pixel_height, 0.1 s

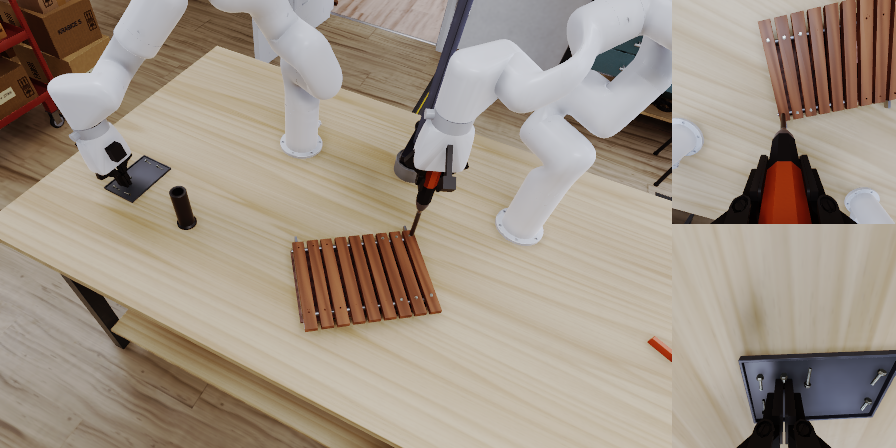R -495 857 808, 17 98 -5, 49 -3 87, 2. L 249 644 650, -1 100 1, -100 -1 2, 30. Camera 887, 6 78 62, 100 -8 0

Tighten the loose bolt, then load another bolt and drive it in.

R122177028500500500498 L436186255500493500470
